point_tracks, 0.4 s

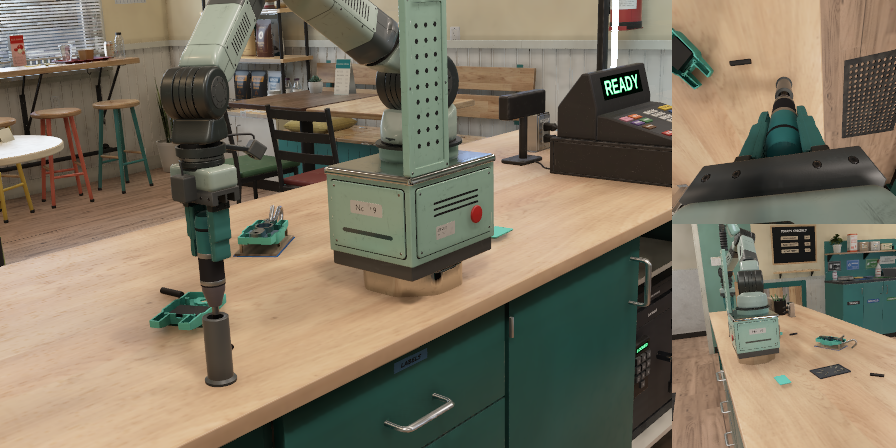R -180 36 1257, 6 96 26, 72 14 -68, 36. Camera 552, -5 -97 -26
0: (201.5, 165.7, 1.226)
1: (197.6, 244.7, 1.277)
2: (221.9, 251.0, 1.238)

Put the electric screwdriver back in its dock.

0: (201.5, 166.8, 1.227)
1: (205.2, 247.7, 1.265)
2: (213.9, 250.0, 1.251)
